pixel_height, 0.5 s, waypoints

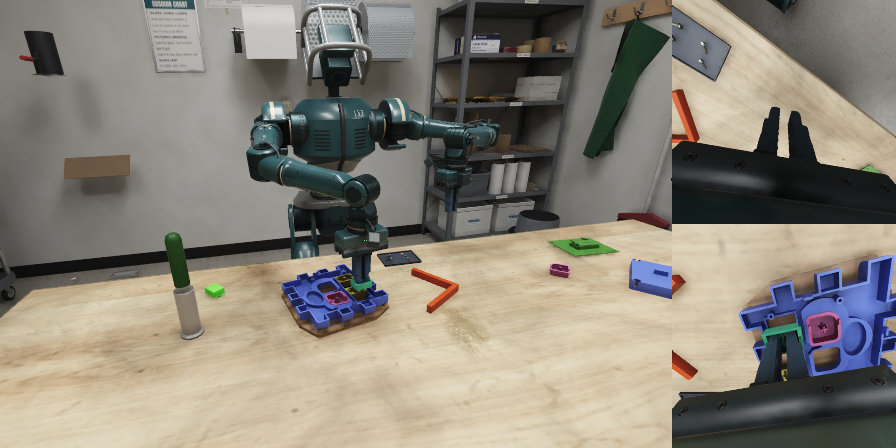R 48 392 683, 0 100 1, -91 0 -42, 8. L 345 327 990, 0 100 0, 83 0 55, 13. Base. Camera 466, -1 35 94, 100 2 0

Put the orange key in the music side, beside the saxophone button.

R361282061499500499492 L450207138500500500501 B500500500
